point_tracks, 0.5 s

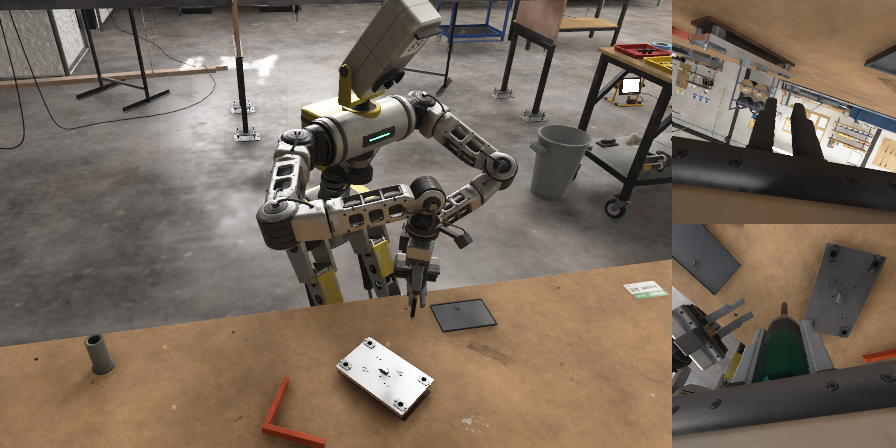R 177 118 1077, 1 83 56, -30 54 -79, 35. L 199 190 1221, -7 81 -58, 99 12 5, 17. Base. Camera 925, 2 -82 -57
0: (422.2, 232.0, 1.009)
1: (419.2, 269.8, 1.098)
2: (414.9, 285.5, 1.055)
10: (414.9, 258.7, 1.291)
11: (423.6, 301.3, 1.222)
12: (408.7, 299.5, 1.220)
base: (0.000, 0.000, 0.000)

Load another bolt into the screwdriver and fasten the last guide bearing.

0: (431.1, 273.5, 0.952)
1: (427.0, 311.5, 1.036)
2: (423.6, 326.6, 1.001)
10: (442.1, 250.9, 1.250)
11: (444.2, 299.1, 1.251)
12: (433.2, 298.7, 1.240)
